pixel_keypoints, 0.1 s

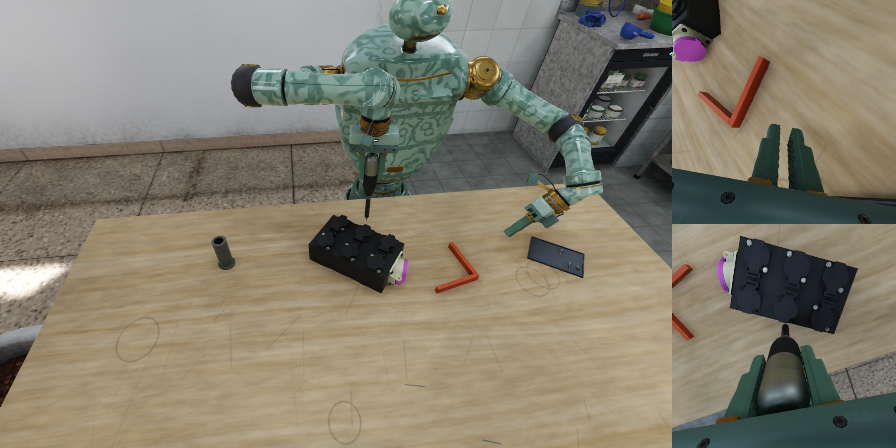R 87 -126 857, 0 74 67, -100 -3 3, 34. L 496 22 974, -64 60 49, 64 5 77, 10. Base. Camera 797, 1 -69 -72

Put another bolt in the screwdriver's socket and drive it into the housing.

R531363509537428508520427508 L724470487691514495686513502
